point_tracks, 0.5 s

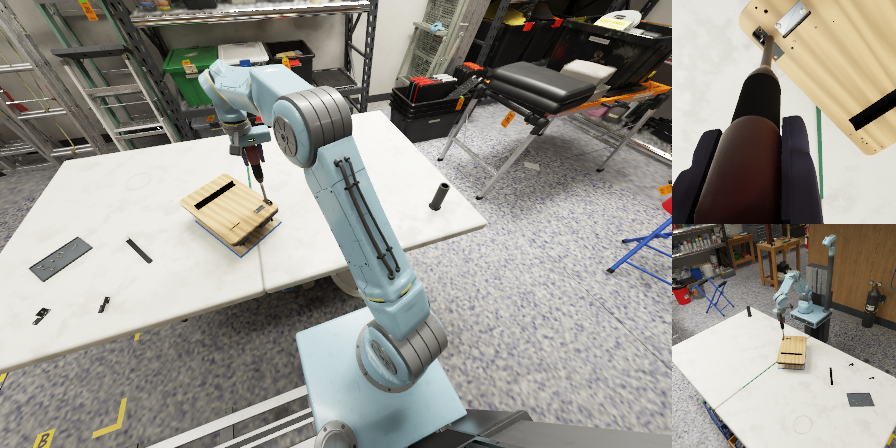R -257 -185 656, -1 67 74, -92 29 -28, 34. Base. Camera 673, 0 -62 -78
0: (233.7, 118.1, 0.567)
1: (256.5, 157.8, 0.663)
2: (237.5, 161.8, 0.648)
base: (0.000, 0.000, 0.000)

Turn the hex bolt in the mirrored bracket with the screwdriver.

0: (232.8, 118.6, 0.567)
1: (254.2, 158.5, 0.662)
2: (238.9, 161.8, 0.650)
